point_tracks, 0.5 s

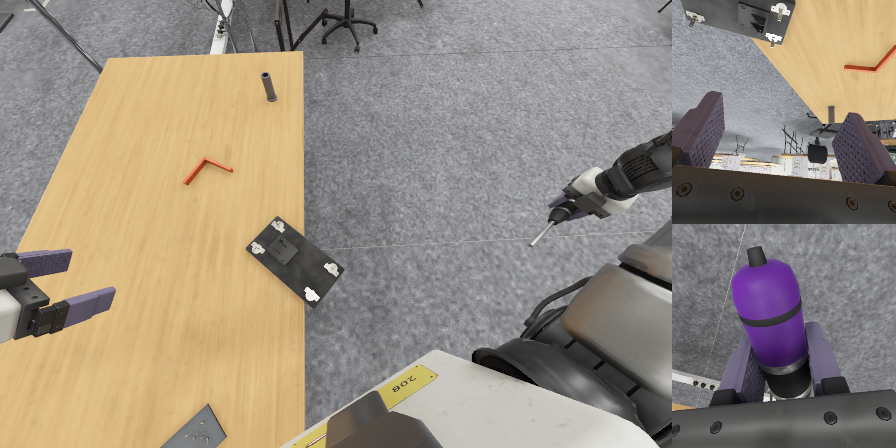R 578 -41 564, 0 37 93, 63 72 -28, 36. L -380 84 331, 27 -7 96, -84 -51 20, 94. Base. Head -27 68. Camera 1505, 0 -37 -93
0: (621.1, 180.8, 0.452)
1: (554.5, 199.0, 0.572)
2: (575.0, 214.5, 0.556)
10: (-93.5, 319.1, 0.215)
11: (54.6, 259.0, 0.342)
12: (102.1, 302.0, 0.320)
base: (0.000, 0.000, 0.000)
head: (-0.474, 1.195)

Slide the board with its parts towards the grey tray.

0: (621.5, 180.4, 0.451)
1: (561.1, 203.5, 0.566)
2: (568.6, 209.2, 0.560)
10: (-94.2, 319.3, 0.215)
11: (54.2, 259.0, 0.342)
12: (101.9, 301.9, 0.320)
base: (0.000, 0.000, 0.003)
